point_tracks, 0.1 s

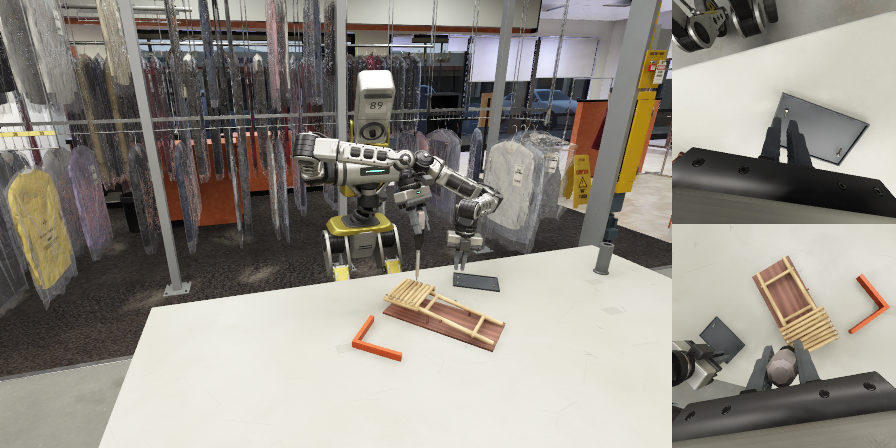R 255 14 1101, 26 96 3, -78 23 -58, 27. L 430 147 1292, -4 94 34, 98 10 -17, 10. Base. Camera 630, -2 -94 -34
0: (410.3, 188.5, 1.097)
1: (425.8, 225.7, 1.114)
2: (415.5, 229.5, 1.087)
10: (463.8, 233.2, 1.251)
11: (462.8, 265.7, 1.289)
12: (453.9, 264.7, 1.294)
base: (0.000, 0.000, 0.000)

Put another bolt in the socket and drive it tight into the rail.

0: (410.2, 189.9, 1.099)
1: (422.9, 228.0, 1.108)
2: (418.5, 229.7, 1.096)
10: (465.3, 238.0, 1.260)
11: (462.1, 270.1, 1.300)
12: (453.4, 268.6, 1.304)
